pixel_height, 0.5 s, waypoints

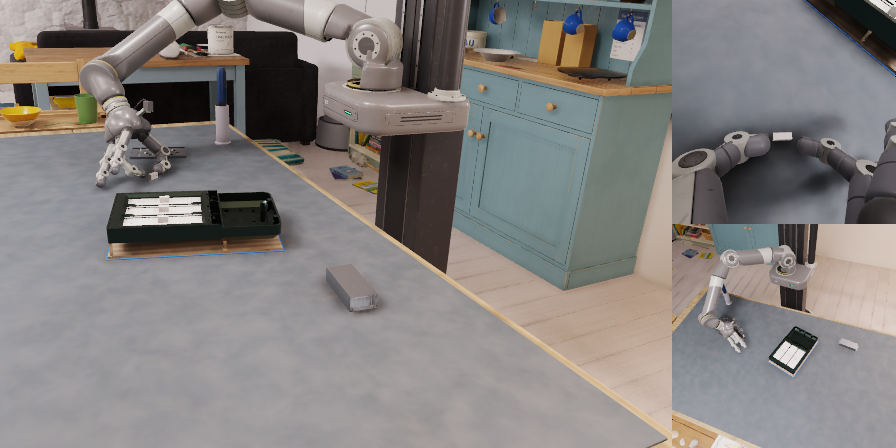R -432 479 1463, 50 76 -41, -51 -12 -85, 32, tips 0 -29 158, 30 124 157, 0 27 160, -30 125 157. Base. Camera 490, 2 37 93, 100 -5 0

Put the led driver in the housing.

R158173015509499513500t500500500i500500500m500500500r500501500 B500500500
